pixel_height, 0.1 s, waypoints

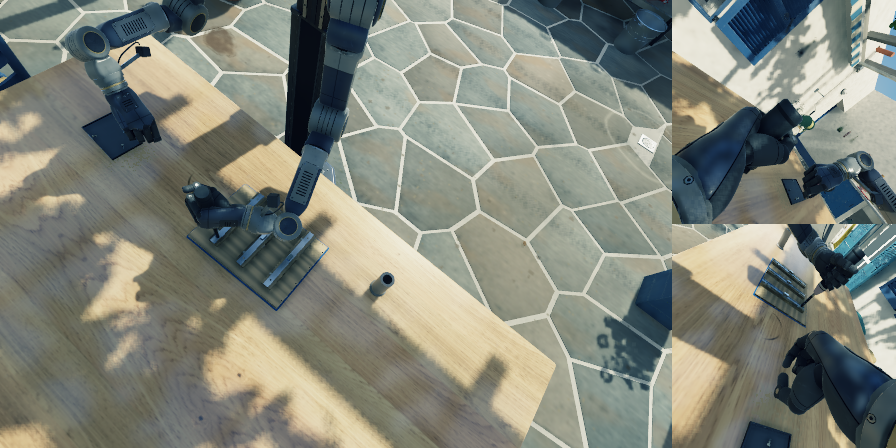R -368 813 608, 0 100 0, 67 0 -74, 1, tips 17 35 107, 18 60 108, 6 43 74, -10 40 66, -21 39 60. L -213 708 404, -71 -6 71, 69 14 71, 0, tips 36 -65 102, 20 -35 71, 6 -34 71, -9 -30 67, -21 -29 66. Base. Camera 907, 15 89 42, 99 -17 0

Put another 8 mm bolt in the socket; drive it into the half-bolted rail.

R150135093i500500500m500500500r500500499l500500500 L188185198500500500500t497493496i501491485m499491486r498490484l499488479 B500501500
